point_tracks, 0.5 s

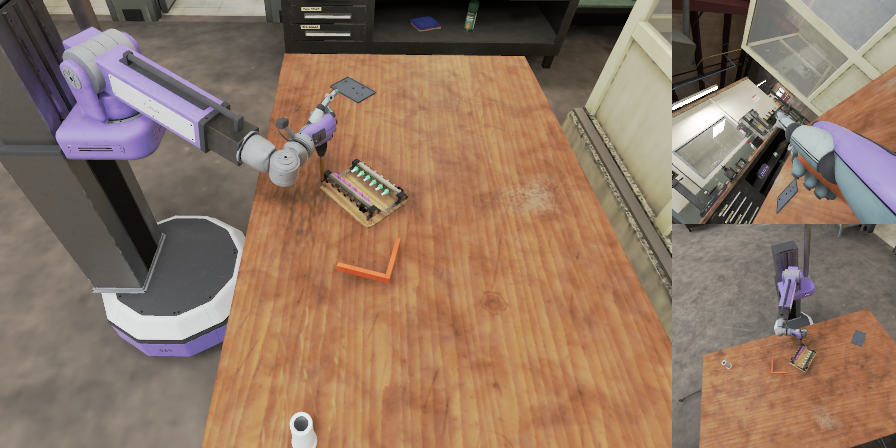R -51 -310 1133, -20 -75 63, 98 -20 8, 0, tips 66 95 80, 21 32 69, 5 31 69, -11 30 70, -28 37 72. Base. Camera 1655, 0 -66 -75
0: (323.9, 131.6, 1.058)
1: (311.3, 103.2, 1.132)
2: (318.9, 101.9, 1.134)
3: (0.066, 0.095, 0.080)
4: (0.021, 0.032, 0.069)
5: (0.005, 0.031, 0.069)
6: (-0.011, 0.030, 0.070)
7: (-0.028, 0.037, 0.072)
base: (0.000, 0.000, 0.000)

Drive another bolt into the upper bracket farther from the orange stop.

0: (330.2, 107.3, 1.047)
1: (314.3, 80.9, 1.120)
2: (321.9, 79.3, 1.122)
3: (0.065, 0.096, 0.080)
4: (0.022, 0.033, 0.063)
5: (0.005, 0.033, 0.063)
6: (-0.011, 0.032, 0.065)
7: (-0.028, 0.037, 0.070)
